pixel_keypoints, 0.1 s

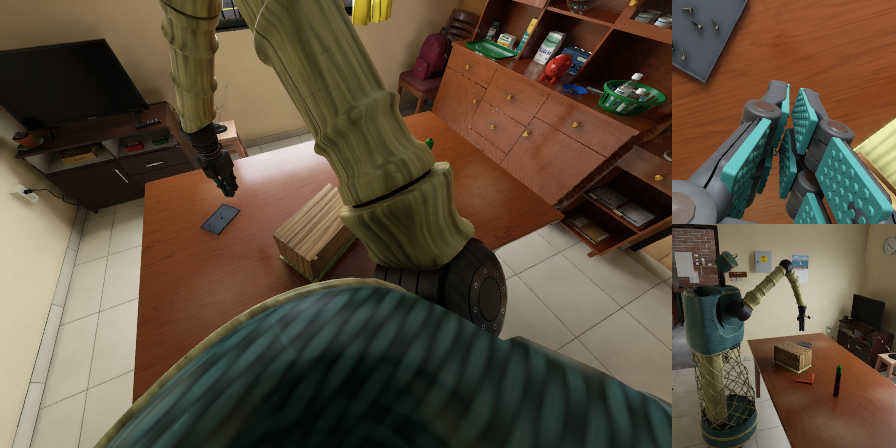R -370 -124 816, 1 57 82, 99 11 -9, 6. Base. Head -50 54. Camera 817, 0 -59 -81

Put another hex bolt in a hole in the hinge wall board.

R382403484392446480400446483 B500500500
